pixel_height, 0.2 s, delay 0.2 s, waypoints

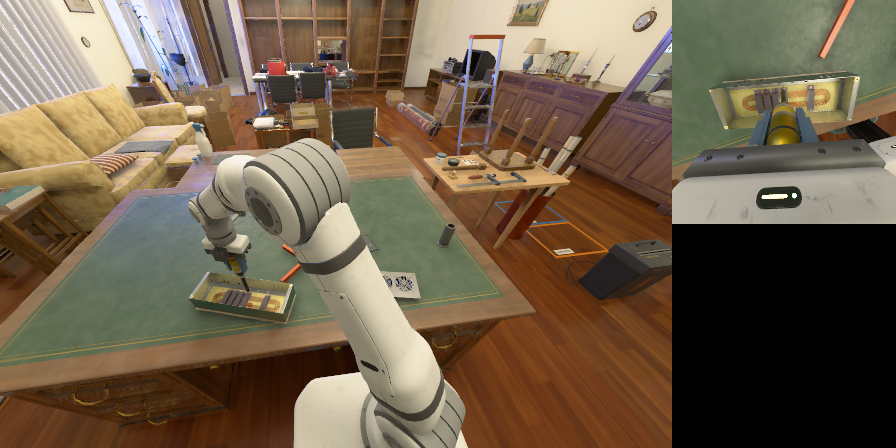R -297 544 420, 0 100 0, 99 0 -16, 33. Base. Camera 709, 0 66 75, 100 0 0

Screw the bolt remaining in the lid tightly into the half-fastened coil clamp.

R234257205500500500467 B500500500
